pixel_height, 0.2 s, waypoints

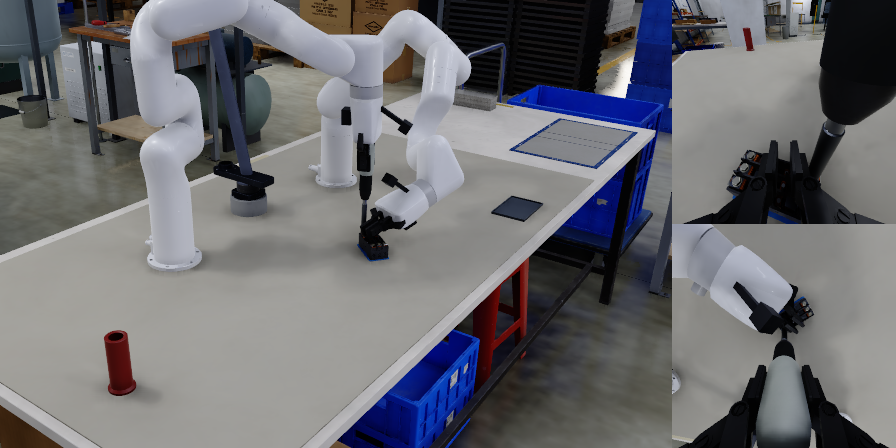R 82 557 1604, 3 100 -1, -27 0 -96, 36. L 102 727 1582, -78 33 -54, -57 1 82, 13. Camera 788, 1 41 91, 100 -2 0

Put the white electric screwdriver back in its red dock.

R365154239500500499464 L371228058501500500501
